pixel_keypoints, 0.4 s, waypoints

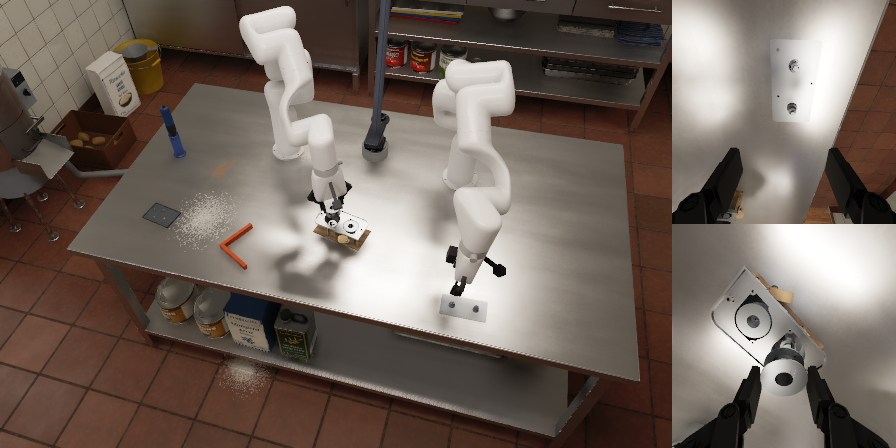R -14 -65 1734, 11 66 74, -95 29 -11, 48. L 345 154 1526, -9 61 78, -23 75 -62, 84. Camera 2156, -4 -65 -76

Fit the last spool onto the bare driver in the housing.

R492434508502471509487476509 L629557512621617508625573509
